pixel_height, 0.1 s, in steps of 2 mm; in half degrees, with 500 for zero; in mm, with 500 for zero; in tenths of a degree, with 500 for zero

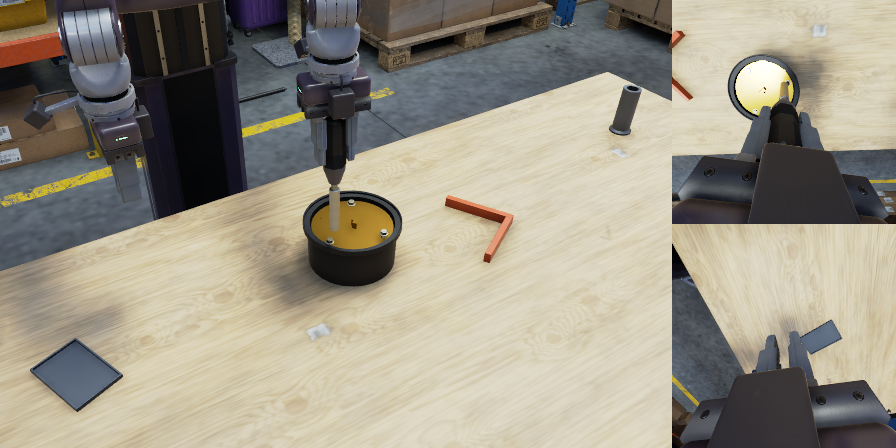R -292 527 753, 0 100 2, 47 2 -88, 16. L -2 511 825, 1 100 -2, -95 0 -31, 34. Base. Camera 1517, 0 62 79, 100 0 0

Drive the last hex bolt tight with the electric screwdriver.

R128187495 L354140511500500500490 B500500500
